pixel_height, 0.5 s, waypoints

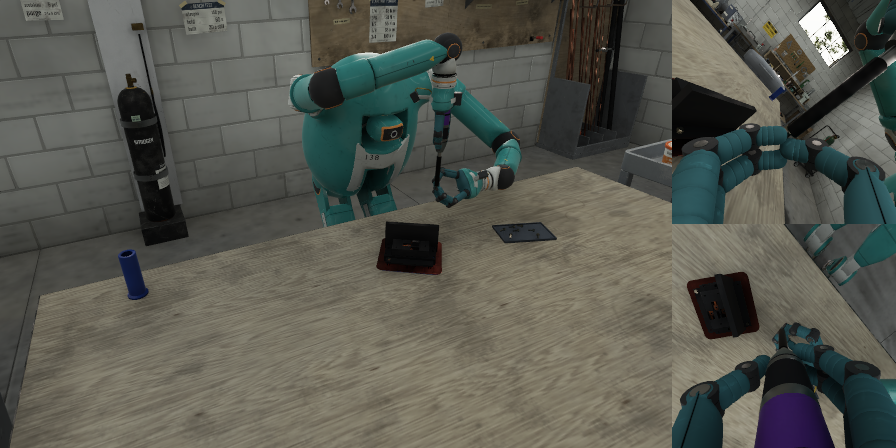R 261 393 1179, 1 100 4, 30 -4 95, 21, tips 0 -20 145, 12 17 145, -12 20 145. L 258 532 1183, -93 -3 -38, -24 -73 64, 0, tips 0 5 129, 12 -6 130, -12 -4 130. Base. Camera 664, -1 47 88, 100 3 0

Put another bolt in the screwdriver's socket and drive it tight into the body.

R439141272500535501485t500529486i500481492m500475488 L434188133500500500500t500498499i500502499m500501499 B500500500
